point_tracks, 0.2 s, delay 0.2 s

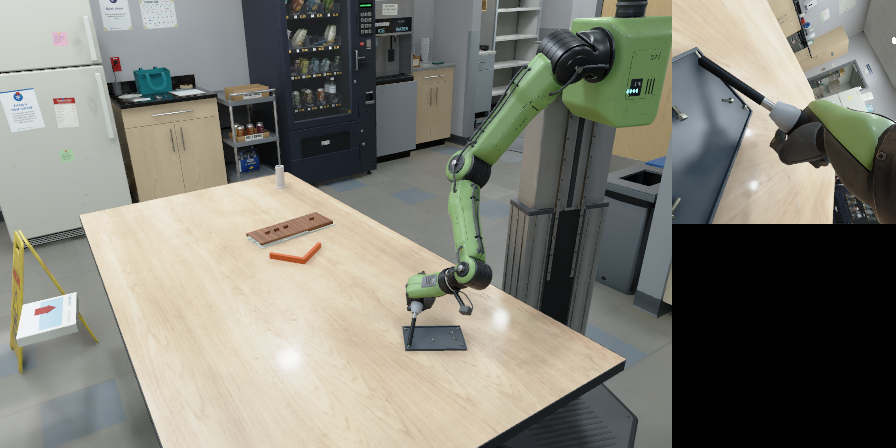R 215 218 1364, -2 57 82, -97 -20 12, 0, tips 35 64 102, 20 38 68, 5 37 67, -9 34 62. Base. Camera 778, -4 -92 -40
0: (422.4, 283.6, 1.265)
1: (419.1, 305.5, 1.363)
2: (411.7, 303.8, 1.366)
3: (0.035, 0.064, 0.102)
4: (0.020, 0.038, 0.068)
5: (0.005, 0.037, 0.067)
6: (-0.009, 0.034, 0.062)
base: (0.000, 0.000, 0.000)

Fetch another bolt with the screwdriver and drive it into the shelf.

0: (422.1, 283.3, 1.262)
1: (418.8, 305.2, 1.360)
2: (411.4, 303.6, 1.362)
3: (0.035, 0.065, 0.101)
4: (0.021, 0.044, 0.058)
5: (0.006, 0.046, 0.057)
6: (-0.010, 0.044, 0.054)
